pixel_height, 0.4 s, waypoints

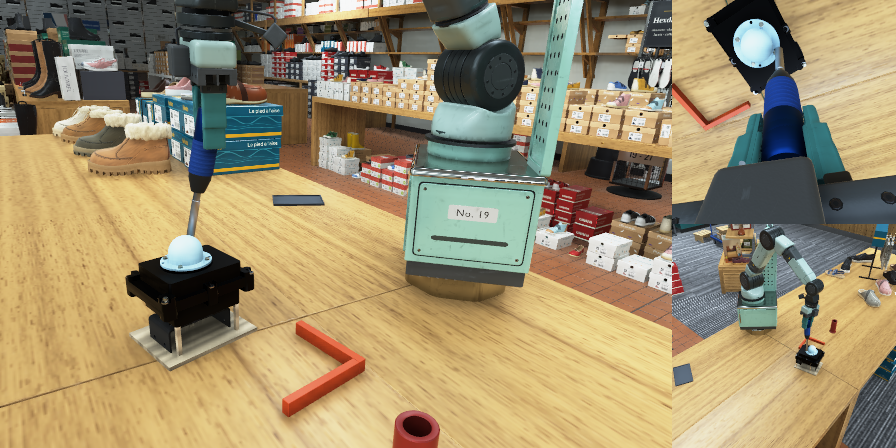R -167 97 641, -4 99 10, -47 -10 87, 34. Camera 389, 1 32 95, 100 -4 0

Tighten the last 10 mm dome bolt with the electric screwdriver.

R210135291500500501490
